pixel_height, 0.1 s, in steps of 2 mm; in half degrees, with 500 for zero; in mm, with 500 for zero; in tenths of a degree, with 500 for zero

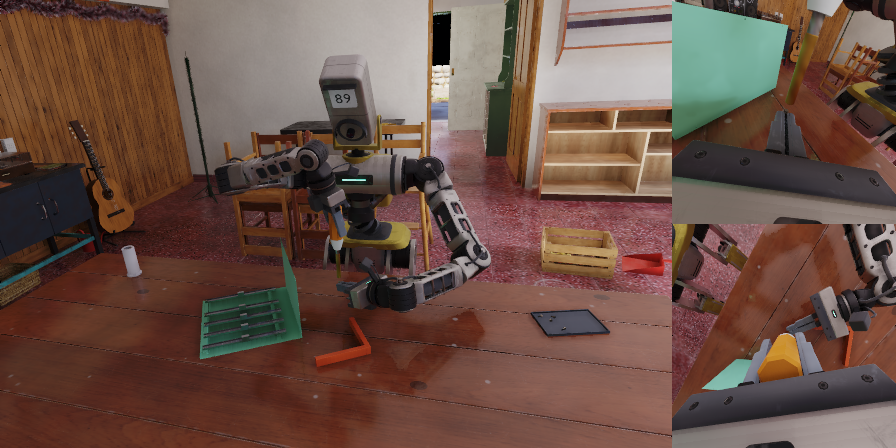R -22 416 1014, 22 97 13, 51 0 -86, 33. L -19 578 1002, -67 24 70, 73 0 69, 2. Base. Camera 1417, -2 37 93, 100 6 0

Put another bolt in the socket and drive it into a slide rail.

R337228500500500500490 L341286419500500500499
